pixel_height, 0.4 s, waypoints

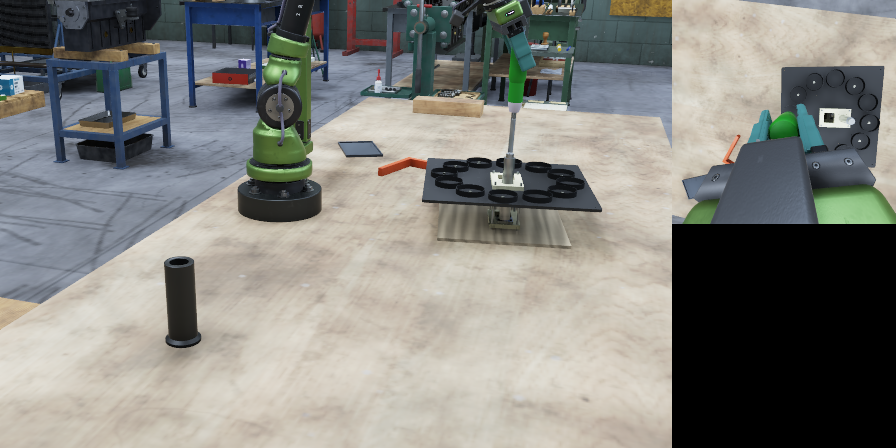R 373 206 1569, 45 89 3, 4 2 -100, 37. Camera 504, 0 33 94, 100 -1 0

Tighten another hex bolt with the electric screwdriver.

R523064291500500500490
